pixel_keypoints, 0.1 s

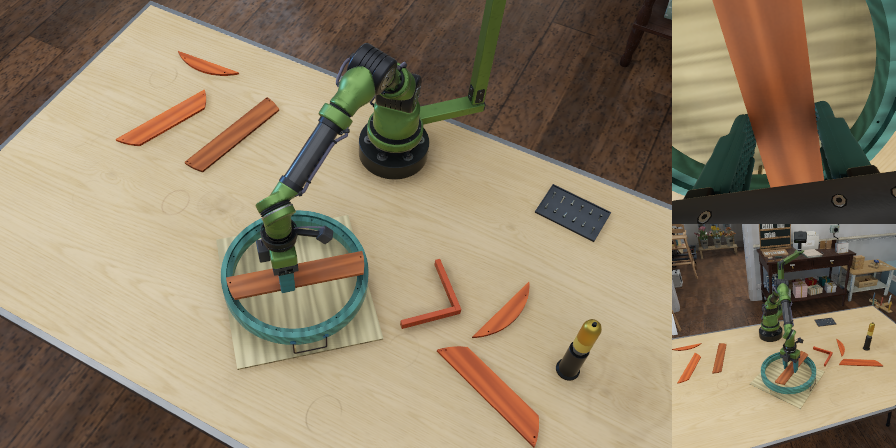R -106 102 1572, 2 60 80, 22 78 -59, 52. Camera 1468, -1 -56 -83

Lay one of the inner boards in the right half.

R443523501445556499451592504
